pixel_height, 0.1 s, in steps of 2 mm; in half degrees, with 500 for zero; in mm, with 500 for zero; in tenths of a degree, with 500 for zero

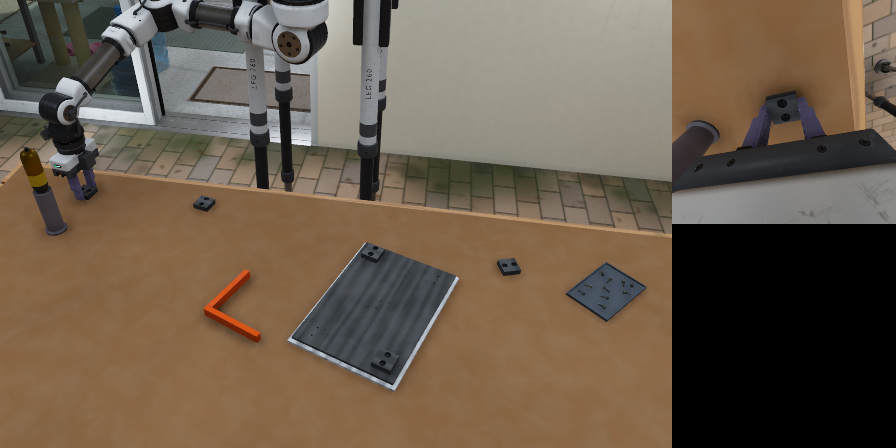R -611 897 1192, 0 100 0, 32 0 95, 37. Base. Camera 1671, 1 64 77, 100 -1 0

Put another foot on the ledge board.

R084188389500500500463 B500500500
